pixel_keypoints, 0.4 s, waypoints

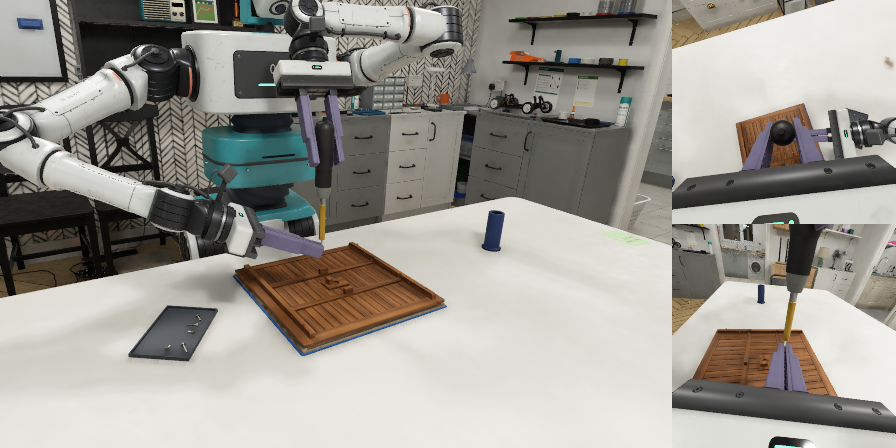R -39 47 847, 87 27 41, 31 35 -88, 2. L -16 -112 781, 16 98 -12, -92 11 -38, 34. Base. Camera 457, 3 -94 -35

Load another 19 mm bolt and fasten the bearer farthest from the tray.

R418512491477533495480538502 L479300500484400508495399492
